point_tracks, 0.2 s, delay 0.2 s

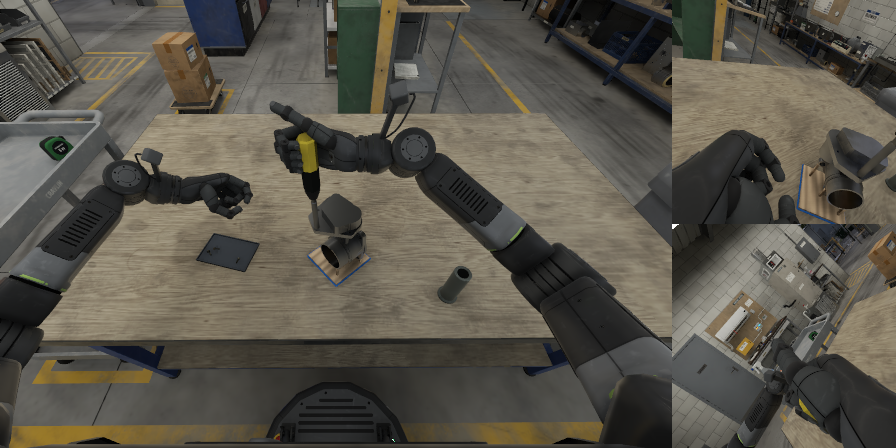R -99 -102 422, -82 45 -34, -57 -63 53, 0, tips 66 95 80, 22 48 75, 5 45 76, -11 44 76, -29 47 75. L -203 -35 615, 75 61 25, -33 68 -65, 6, tips 17 -32 106, 18 -63 108, 7 -43 74, -10 -40 66, -21 -39 60. Base. Head 0 50. Camera 1413, 0 -63 -78
0: (334.7, 131.8, 0.463)
1: (274.3, 161.1, 0.417)
2: (268.6, 154.6, 0.427)
3: (0.066, 0.095, 0.080)
4: (0.022, 0.048, 0.075)
5: (0.005, 0.045, 0.076)
6: (-0.011, 0.044, 0.076)
7: (-0.029, 0.047, 0.075)
10: (199.3, 173.2, 0.585)
11: (242.4, 211.4, 0.606)
12: (248.7, 204.0, 0.623)
13: (0.017, -0.032, 0.106)
14: (0.018, -0.063, 0.108)
15: (0.007, -0.043, 0.074)
16: (-0.010, -0.040, 0.066)
17: (-0.021, -0.039, 0.060)
base: (0.000, 0.000, 0.000)
head: (0.000, 0.871)

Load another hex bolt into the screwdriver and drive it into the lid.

0: (338.5, 106.8, 0.431)
1: (273.3, 134.9, 0.384)
2: (267.2, 128.6, 0.395)
3: (0.065, 0.096, 0.079)
4: (0.022, 0.048, 0.072)
5: (0.005, 0.045, 0.072)
6: (-0.012, 0.045, 0.072)
7: (-0.029, 0.047, 0.074)
10: (196.2, 175.8, 0.606)
11: (233.3, 216.8, 0.622)
12: (238.4, 212.5, 0.646)
